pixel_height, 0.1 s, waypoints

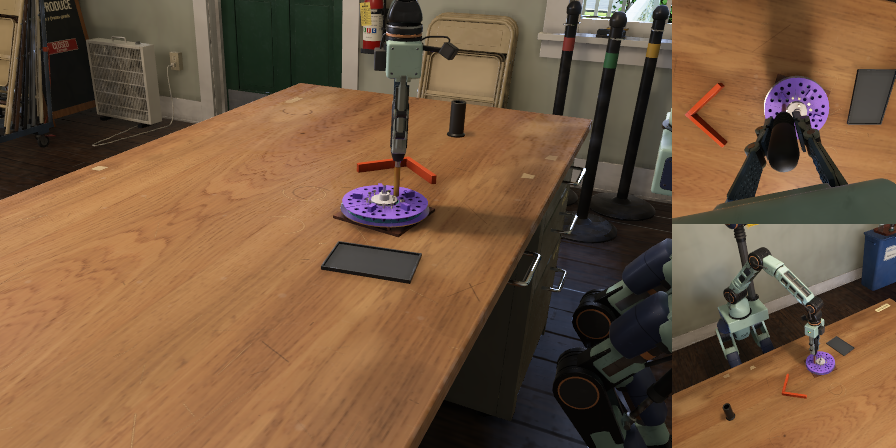R 120 363 1158, 0 100 1, -4 1 -100, 32. Base. Camera 509, 0 42 91, 100 -1 0

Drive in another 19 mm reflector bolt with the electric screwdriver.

R398138144500500500468 B500499500
